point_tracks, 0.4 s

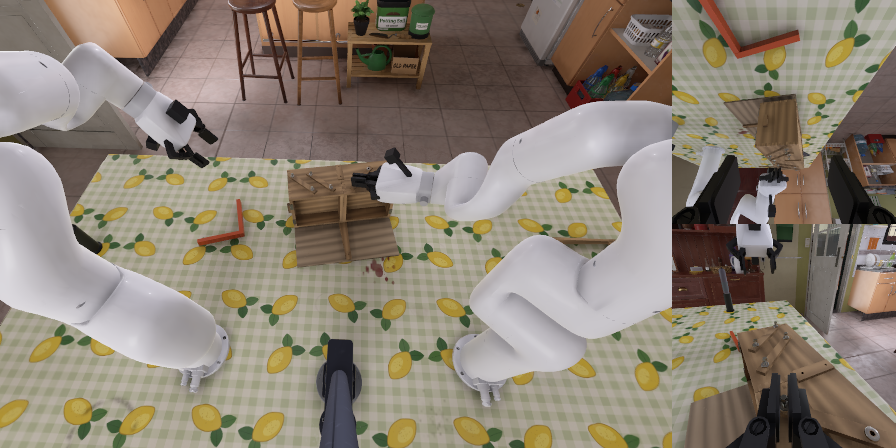R 66 -113 807, -94 -15 30, 29 -80 53, 6. L -326 -186 772, 57 47 67, 4 -83 55, 75. Camera 796, 0 -55 -83
0: (407.4, 184.5, 0.771)
1: (359.3, 183.1, 0.800)
2: (361.8, 175.8, 0.814)
10: (157.6, 113.6, 0.691)
11: (208.8, 134.9, 0.798)
12: (198.3, 161.8, 0.746)

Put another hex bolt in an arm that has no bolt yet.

0: (407.5, 184.4, 0.770)
1: (358.6, 185.2, 0.796)
2: (362.5, 173.7, 0.817)
10: (157.6, 113.6, 0.691)
11: (208.9, 134.9, 0.798)
12: (198.3, 161.8, 0.746)
